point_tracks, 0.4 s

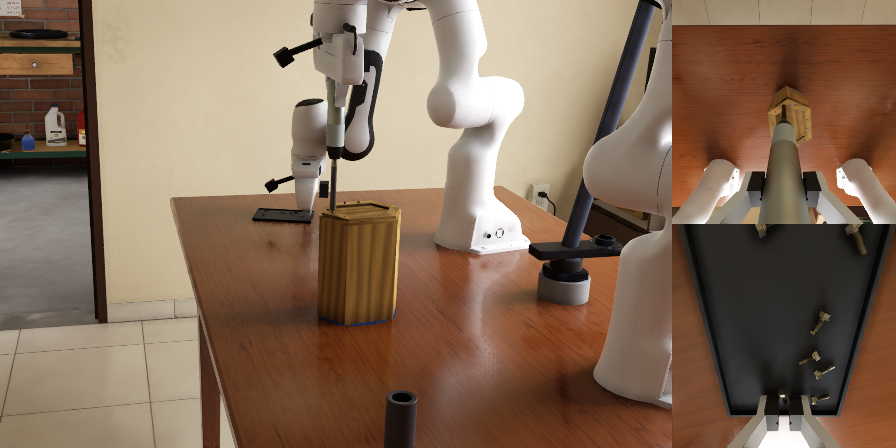R -73 -29 2184, -3 95 30, 6 -29 95, 8. L 0 -215 1463, -4 96 29, -25 -29 92, 31. Camera 626, 3 -96 -29
0: (307.4, 165.4, 2.149)
1: (305.8, 213.1, 2.171)
2: (306.8, 209.9, 2.198)
10: (338.4, 24.1, 1.428)
11: (331.6, 94.1, 1.486)
12: (339.1, 98.7, 1.439)

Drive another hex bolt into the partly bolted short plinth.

0: (307.5, 165.2, 2.149)
1: (305.9, 212.7, 2.173)
2: (306.8, 210.0, 2.196)
10: (338.2, 27.5, 1.430)
11: (332.1, 97.6, 1.484)
12: (338.2, 101.5, 1.446)
